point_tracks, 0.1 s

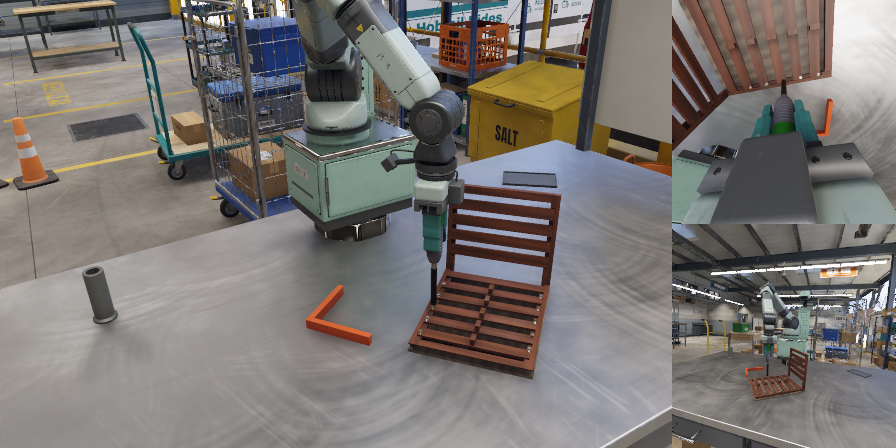R 176 27 1021, 6 89 44, -41 43 -81, 30. Camera 656, -6 -89 -44
0: (434.9, 175.5, 0.968)
1: (437.7, 232.1, 1.041)
2: (430.2, 244.7, 1.001)

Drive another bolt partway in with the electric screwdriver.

0: (434.9, 176.6, 0.969)
1: (435.5, 236.7, 1.030)
2: (432.5, 241.8, 1.014)
